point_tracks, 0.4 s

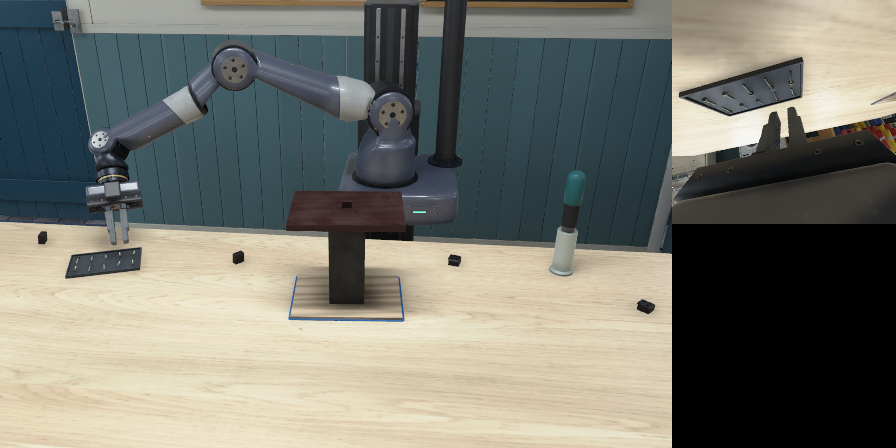R -462 30 1331, 22 92 -33, 96 -14 26, 13. Base. Camera 649, -1 -90 -43
0: (112.8, 186.5, 1.371)
1: (110.1, 238.1, 1.327)
2: (126.6, 235.9, 1.335)
base: (0.000, 0.000, 0.000)

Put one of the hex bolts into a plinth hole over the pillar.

0: (94.6, 197.2, 1.342)
1: (93.3, 252.1, 1.310)
2: (110.0, 249.6, 1.319)
